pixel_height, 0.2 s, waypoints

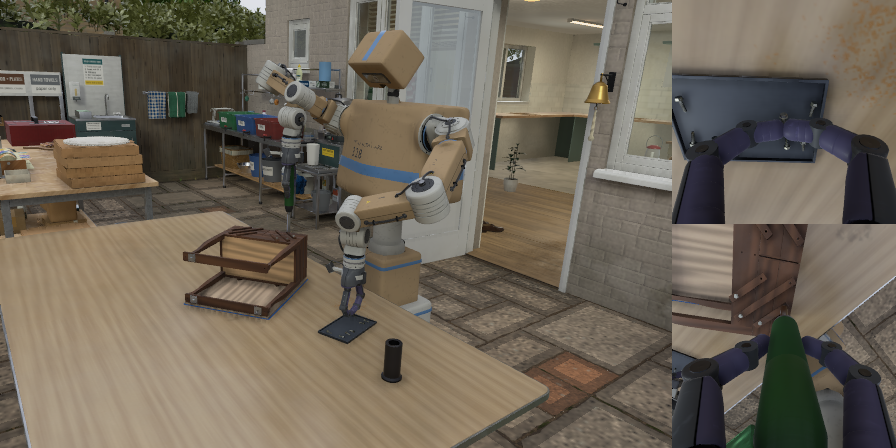R -136 358 1587, -3 100 3, 17 -2 99, 23, tips 0 -19 145, 0 21 146. L 66 632 1289, 0 100 0, 51 0 86, 0, tips 0 7 129, 0 -6 130. Base. Camera 654, 1 28 96, 100 -4 0

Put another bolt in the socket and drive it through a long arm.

R288193291501500500485t500509498i500484496 L351314021t500490493i500516488 B500500500
